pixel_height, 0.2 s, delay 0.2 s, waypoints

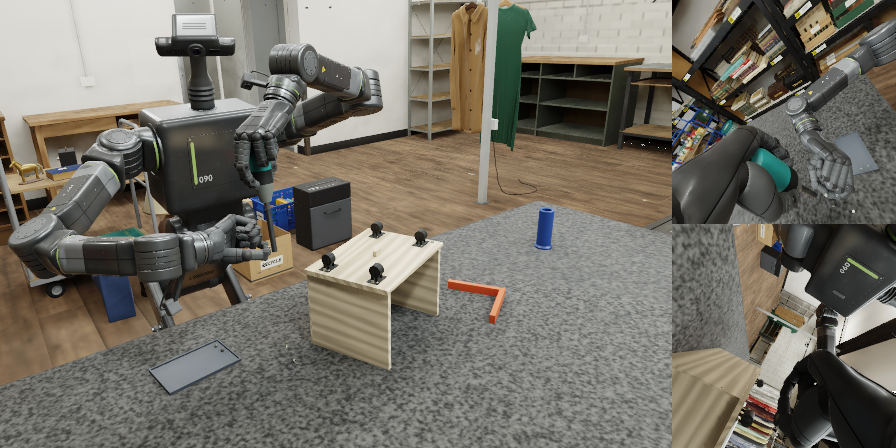R -137 387 898, 96 22 19, -19 -2 98, 0, tips 17 39 107, 19 51 108, 6 45 63, -10 43 56, -22 42 51. L -148 246 890, 1 100 -8, 55 7 83, 28, tips 15 -21 124, 23 -62 125, 6 -66 125, -10 -43 56, -22 -42 51. Base. Camera 600, -2 35 94, 100 4 0

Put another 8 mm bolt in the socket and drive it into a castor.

R271248214t502515491i504486490m500499501r500500500l500500500 L258178355499532500485t501474492i499508497m500515493r500500500l501500500 B500500500
